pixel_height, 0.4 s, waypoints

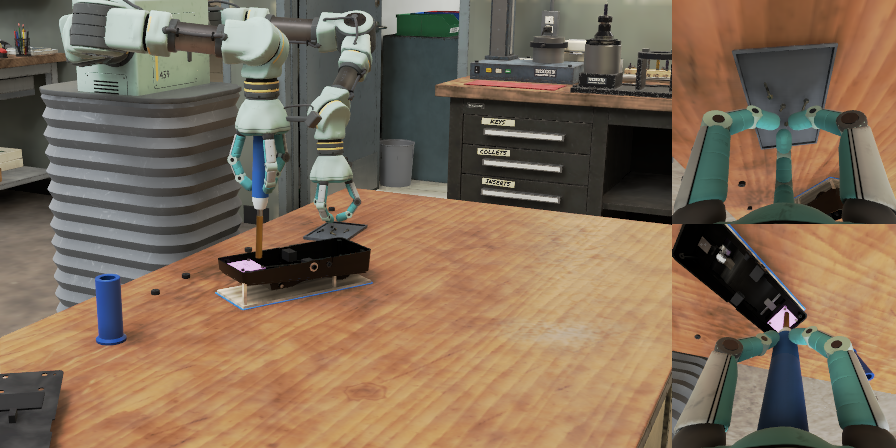R -124 362 1636, 1 100 0, -66 1 -75, 22, tips 0 -15 146, 15 6 146, -22 12 146. L -4 549 2089, 4 99 -13, 100 -3 9, 12, tips 0 14 132, 12 -7 132, -12 -7 133. Base. Camera 576, 0 26 97, 100 0 0

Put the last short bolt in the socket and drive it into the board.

R263177223500500500485t500525485i469484476m531483480 L333221025500500500501t500500500i500500500m500500500 B500501501
